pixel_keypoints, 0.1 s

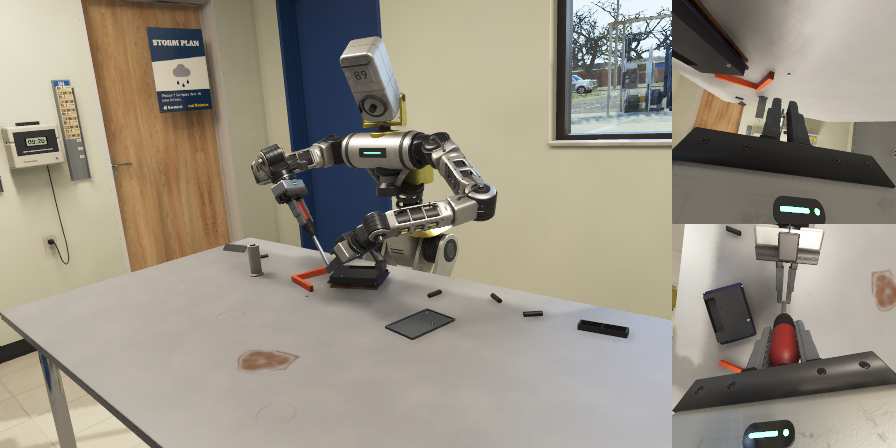R -87 -10 1467, 46 88 -12, -42 10 -90, 30. L -10 121 1442, -54 55 64, -64 22 -73, 10. Base. Camera 549, -9 -97 -23

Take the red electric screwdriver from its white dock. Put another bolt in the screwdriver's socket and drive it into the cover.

R450435500472489498465491504 L521529499491565497500560501 B500500500
